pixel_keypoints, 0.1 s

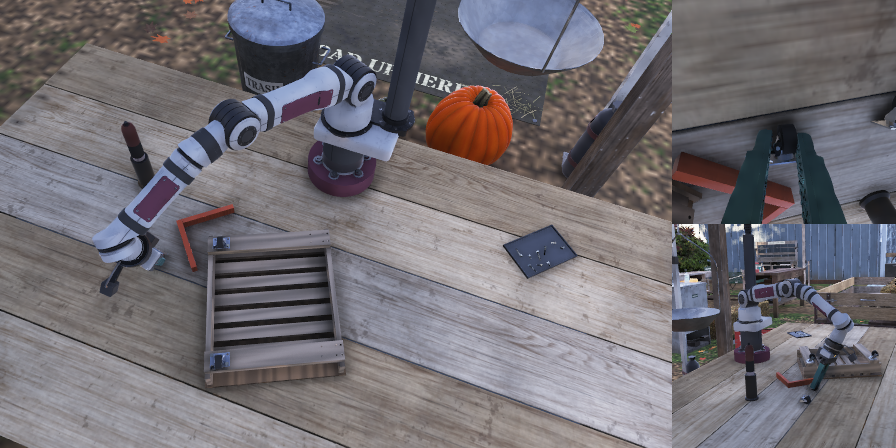R -391 72 1080, -9 16 98, -84 -55 1, 19. Camera 986, 7 -56 -83

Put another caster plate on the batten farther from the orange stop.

R301529490323546490315540491
